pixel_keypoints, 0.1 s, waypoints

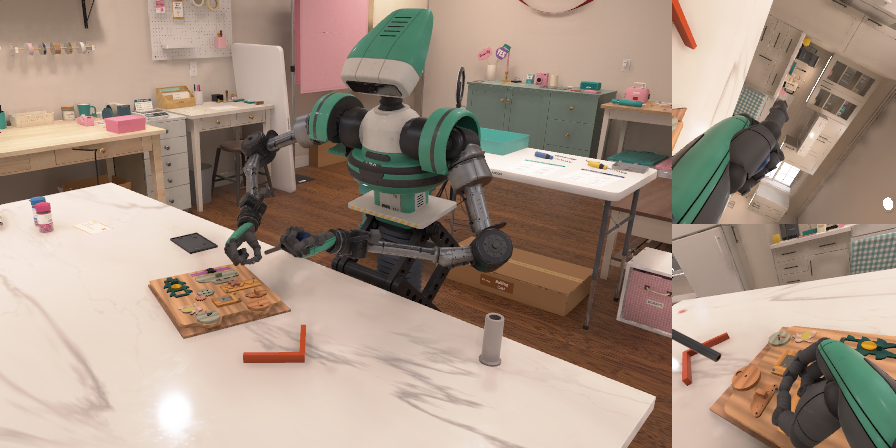R -223 111 1575, 45 82 -35, -75 13 -65, 0, tips 18 39 106, 20 52 108, 7 44 65, -10 42 58, -21 41 53. L -111 -8 1338, -65 -67 -36, 46 -72 52, 0, tips 55 -100 78, 22 -43 78, 5 -43 79, -11 -35 73, -28 -45 75. Base. Camera 713, 2 -94 -34

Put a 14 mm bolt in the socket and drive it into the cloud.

R398505500420560502411562498t501502499i500496498m500500501r500499501l501499501 L473542532439486542435495541t502501501i500500495m500500495r500500495l500501498 B500500500
